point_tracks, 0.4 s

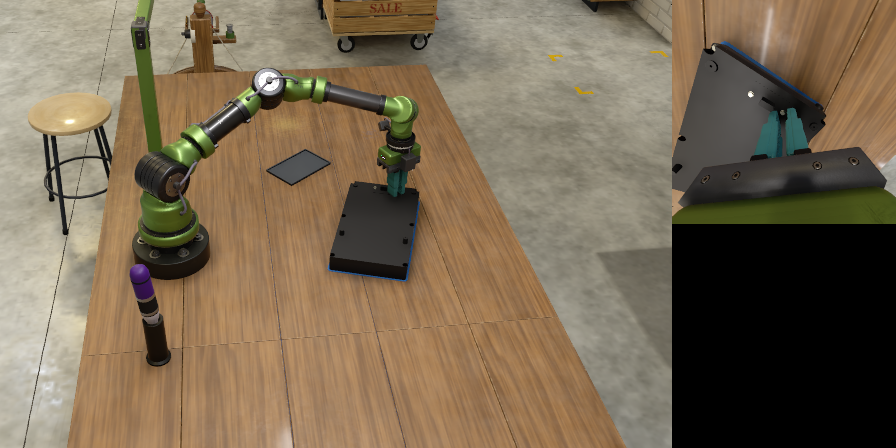R 148 -86 1905, -2 80 60, 83 -32 46, 12. Camera 1902, 3 -79 -61
0: (398.8, 146.0, 1.832)
1: (390.0, 189.8, 1.898)
2: (400.4, 185.9, 1.912)

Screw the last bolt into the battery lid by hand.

0: (400.3, 144.9, 1.836)
1: (395.0, 190.1, 1.897)
2: (397.8, 182.9, 1.921)
